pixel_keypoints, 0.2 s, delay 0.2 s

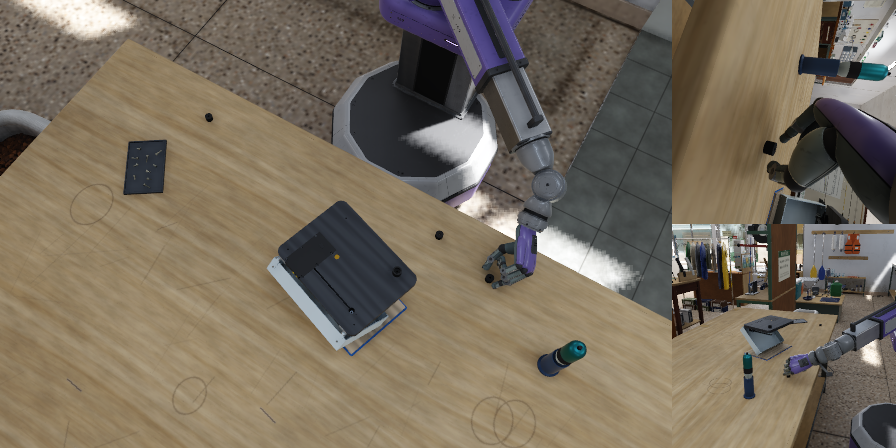R 351 114 1332, -74 48 48, 32 87 -38, 13, tips 15 25 122, 15 71 123, 6 36 87, -9 31 78, -18 32 70. Base. Camera 1300, -2 -39 -92

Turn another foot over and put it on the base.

R701540508650565509657589507t500500500i500501500m500500500r500500500l500500500 B500500500
